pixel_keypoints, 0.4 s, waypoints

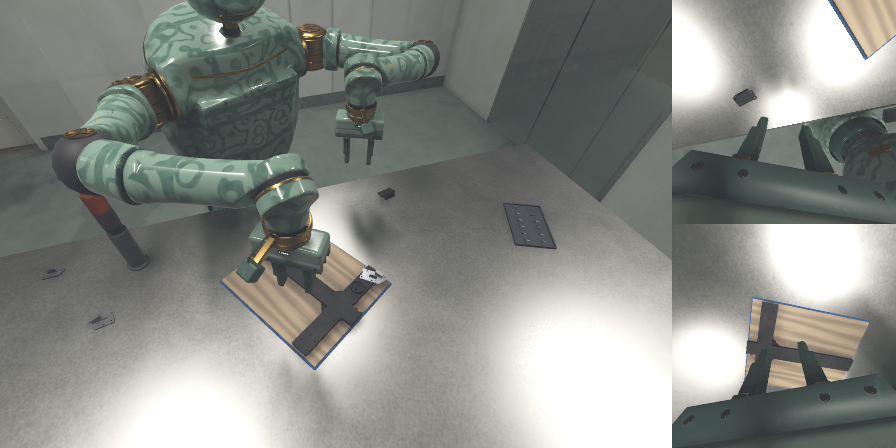R -69 98 578, -1 69 73, -96 -22 19, 38. L 56 -168 865, 0 68 73, -99 -10 9, 44. Base. Camera 643, 0 -68 -73

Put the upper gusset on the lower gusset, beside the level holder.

R430517499456594498422581499
